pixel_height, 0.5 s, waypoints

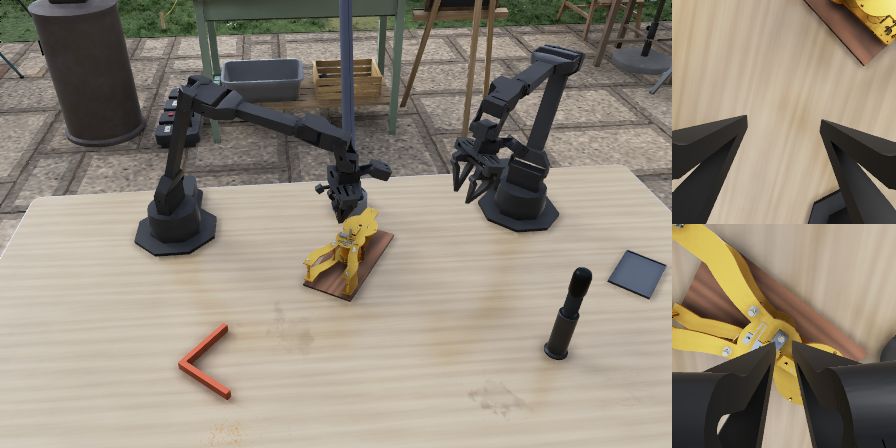R 15 791 1075, 0 100 0, -23 0 97, 12. L 290 701 1047, -20 97 -12, -28 6 96, 54. Camera 918, 0 60 80, 100 0 0

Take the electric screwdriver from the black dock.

R331199184501446496500 L492213205480435499504
